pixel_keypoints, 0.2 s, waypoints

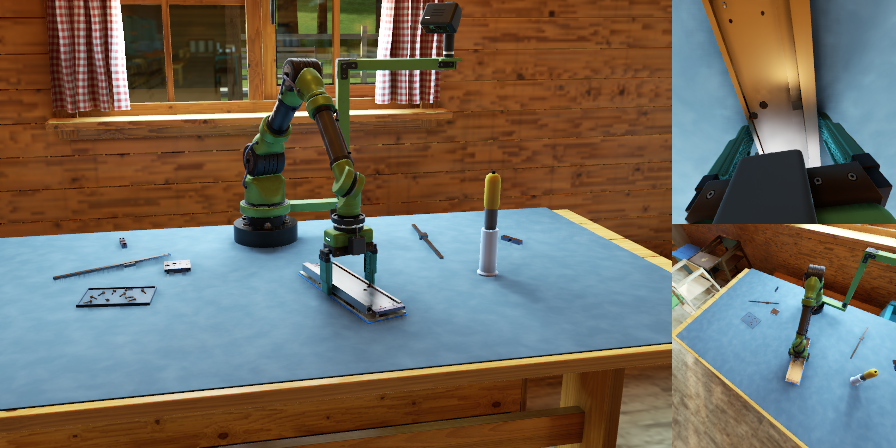R 27 128 1546, 1 96 28, -88 14 -45, 94. Camera 570, 0 -96 -28

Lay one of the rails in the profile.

R511500498534575498488588497
